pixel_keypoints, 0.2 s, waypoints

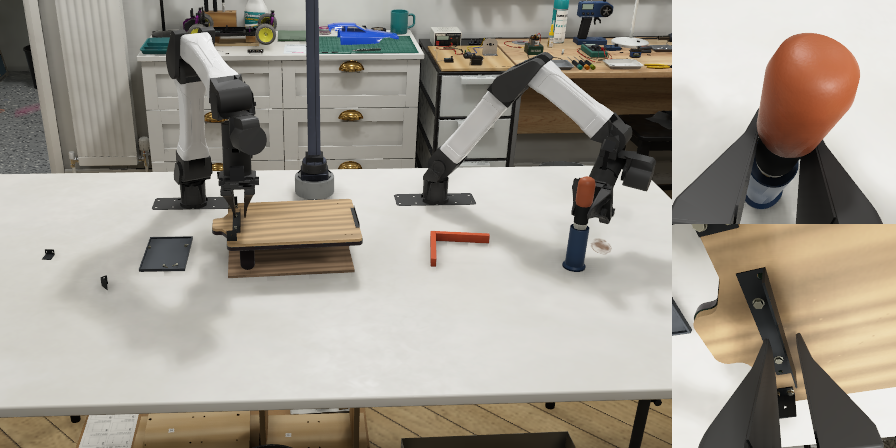R -203 -25 1690, 1 97 25, 100 -3 9, 18. L 504 -26 1642, -48 74 -48, -85 -24 47, 29. Camera 835, 0 -90 -44

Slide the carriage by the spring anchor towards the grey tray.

R400389498395474497413473497 L761418500733477499753483502
